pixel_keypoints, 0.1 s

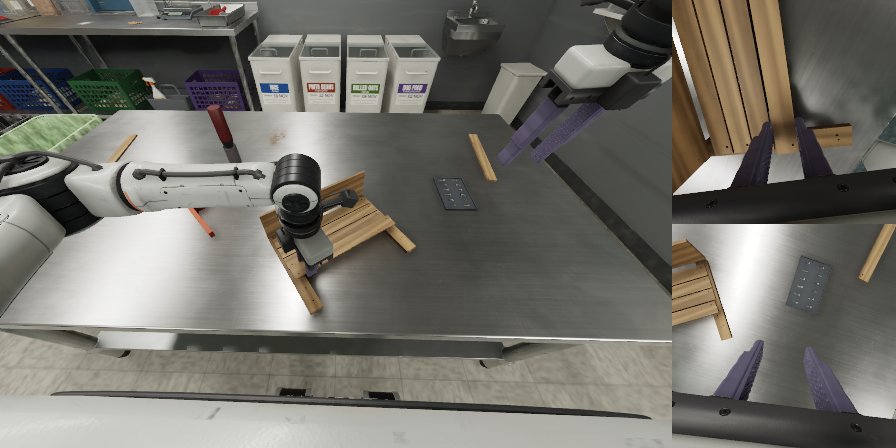R 344 -127 411, -3 46 89, 99 -11 9, 56. L -66 90 512, -6 56 83, 54 72 -44, 30. Base. Head 2 51. Camera 494, 0 -63 -78

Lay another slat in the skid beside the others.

R752300500 L466519514474569515465547508 B500500500
